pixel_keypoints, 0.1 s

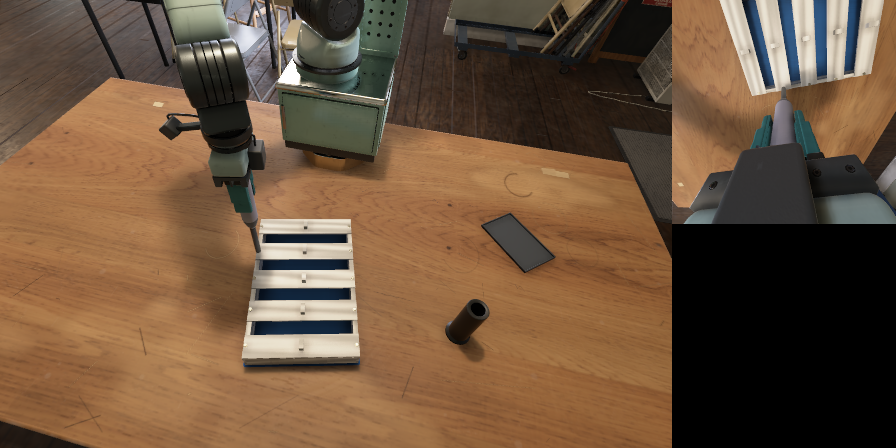R -160 -46 590, -4 62 78, 3 78 -62, 30. Camera 651, 4 -61 -79

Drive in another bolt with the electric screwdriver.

R394376500409453485407465517
